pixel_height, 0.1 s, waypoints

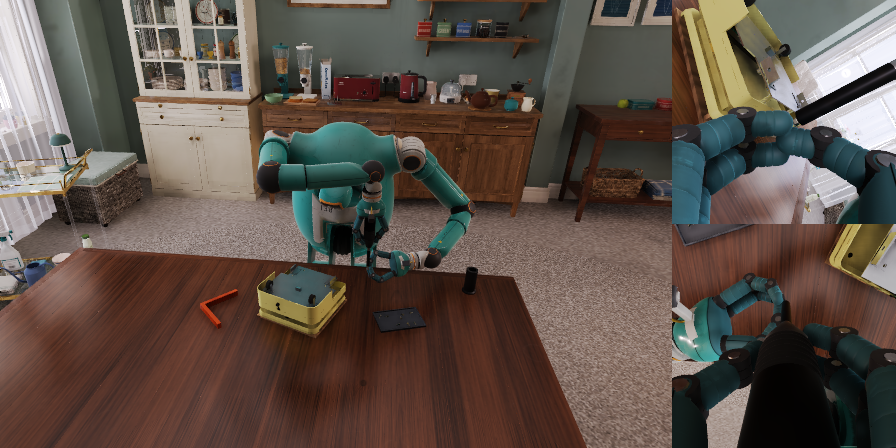R 115 699 1259, 1 100 6, -100 1 1, 22, tips 0 -20 145, 12 21 147, -12 18 146. L 110 814 1259, -97 3 -25, -17 -82 54, 0, tips 0 4 129, 12 -3 130, -12 -3 130. Base. Camera 922, 0 46 89, 100 -1 0

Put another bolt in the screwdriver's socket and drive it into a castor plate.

R369237223500500500485t500530485i500472486m500478490 L366267108500500501500t500497498i500503499m500502499 B500500500
